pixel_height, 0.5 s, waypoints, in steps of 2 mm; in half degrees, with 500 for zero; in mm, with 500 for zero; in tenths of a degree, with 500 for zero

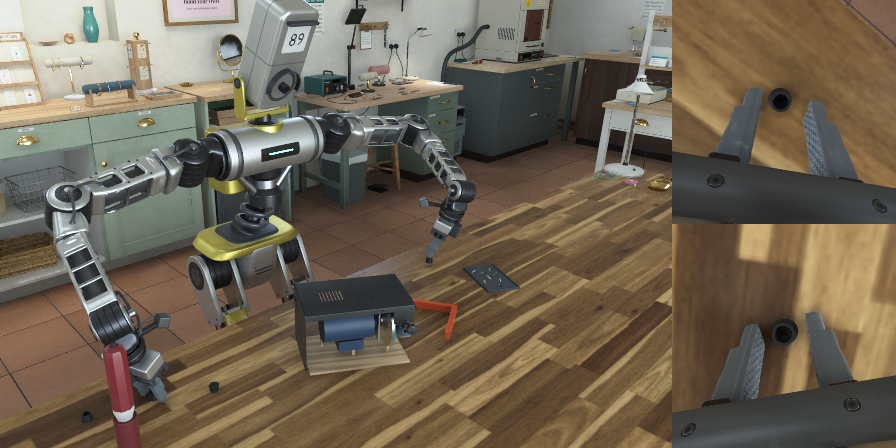R -360 754 962, 15 94 30, 90 0 -44, 34. L 285 733 1588, -32 94 14, 41 0 91, 34. Base. Camera 1531, 0 38 93, 100 0 0

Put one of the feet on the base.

R152387392500500500466
